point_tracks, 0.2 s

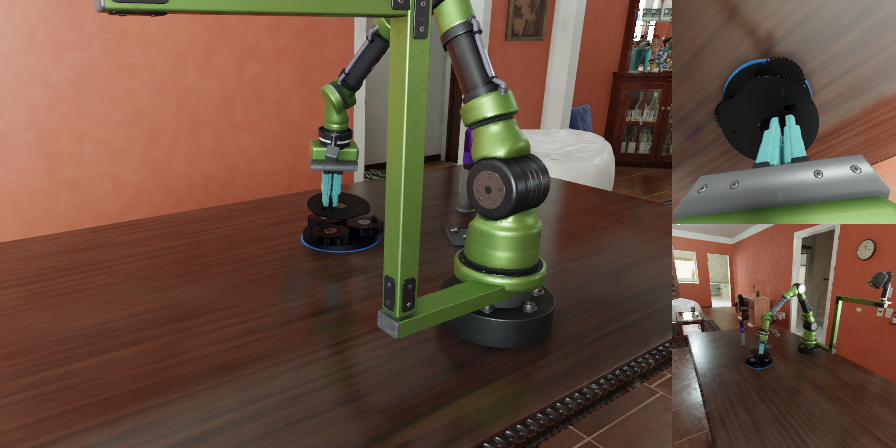R -12 -53 1137, -8 89 46, -99 -1 -15, 8. Camera 1175, 0 -94 -33
0: (333.4, 143.8, 1.082)
1: (335.6, 197.9, 1.139)
2: (322.5, 197.7, 1.135)

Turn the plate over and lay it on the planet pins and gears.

0: (336.0, 150.4, 1.092)
1: (336.1, 203.5, 1.149)
2: (326.7, 203.2, 1.147)
